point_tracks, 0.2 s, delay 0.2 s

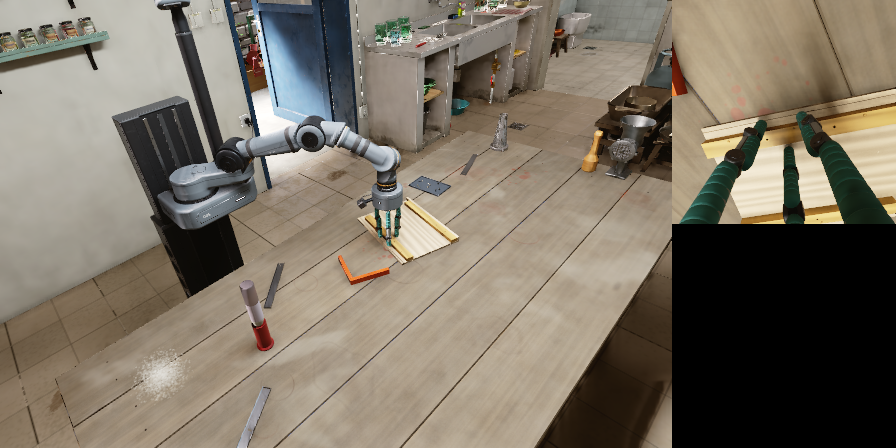R 183 43 1398, 10 81 58, -82 -26 51, 49. Base. Camera 1657, -10 -81 -58
0: (386.6, 206.6, 1.329)
1: (396.5, 238.0, 1.381)
2: (378.8, 232.6, 1.416)
base: (0.000, 0.000, 0.000)

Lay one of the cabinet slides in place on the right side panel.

0: (386.6, 205.8, 1.327)
1: (396.6, 237.3, 1.378)
2: (378.8, 232.0, 1.414)
